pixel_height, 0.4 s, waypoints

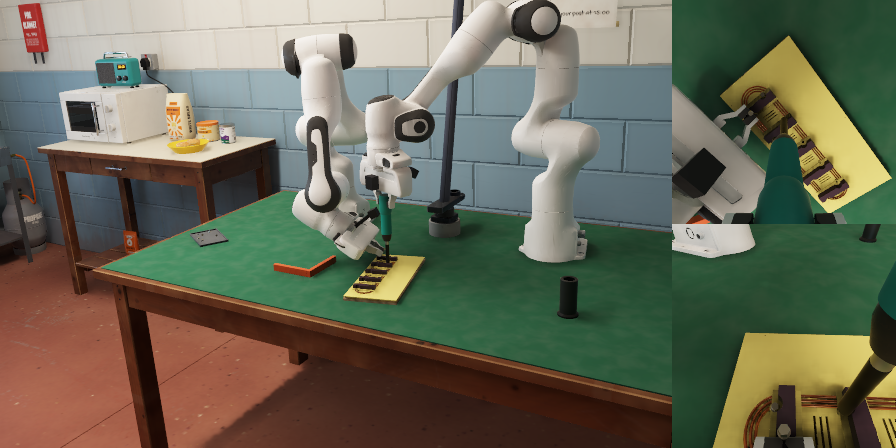R 79 687 1871, 82 50 -27, -31 0 -95, 2. L 100 526 1815, 0 100 1, 52 1 -86, 34. Camera 729, -2 30 95, 100 7 0

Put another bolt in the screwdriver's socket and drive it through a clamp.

R378251038500500500498 L385202200500500500467
